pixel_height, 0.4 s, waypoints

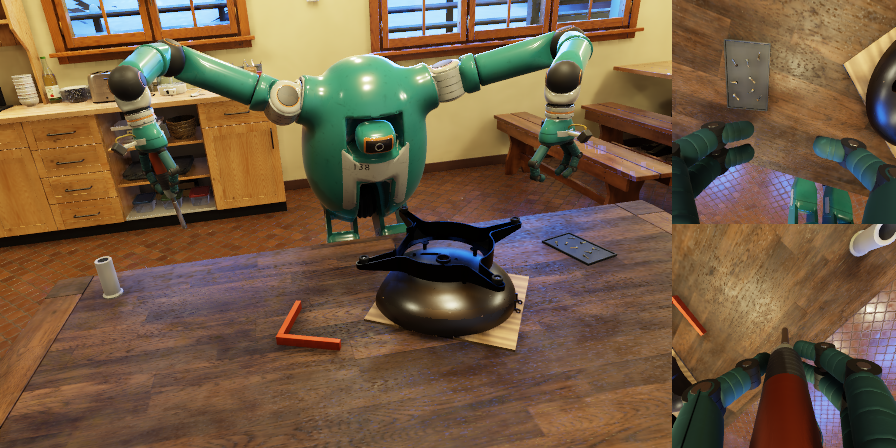R -409 343 1036, 15 99 2, -77 10 63, 19, tips 0 -19 145, 12 17 146, -12 17 146. L 485 414 1097, 0 100 1, -90 0 -43, 50, tips 0 34 131, 12 -33 133, -12 -33 133. Base. Camera 614, -3 41 91, 100 8 0

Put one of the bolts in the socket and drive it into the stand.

R203179280497478492485t500518493i500490496m500489496 L557181190499523501507t500504505i500498503m500498503 B500500500
